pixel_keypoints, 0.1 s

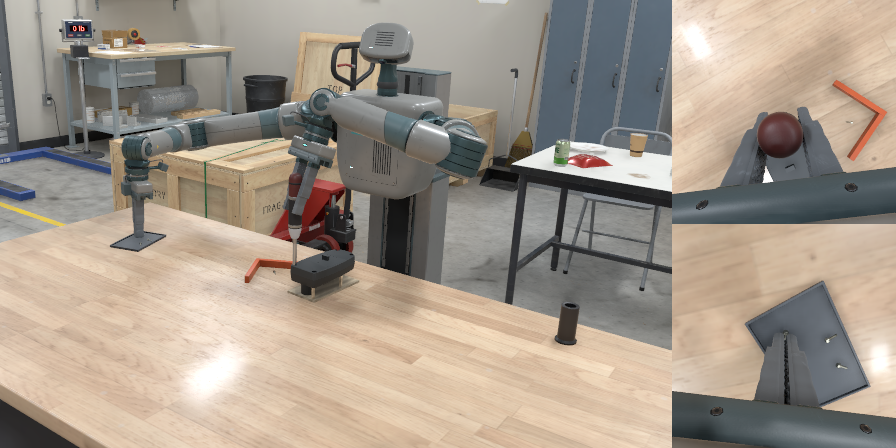R -592 27 2152, -6 96 29, 55 27 -79, 2. L -103 -40 1732, -32 94 10, -56 -27 78, 33. Camera 730, 3 -95 -31

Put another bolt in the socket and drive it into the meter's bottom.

R302449499302506497304508500 L472403501453472497460477505
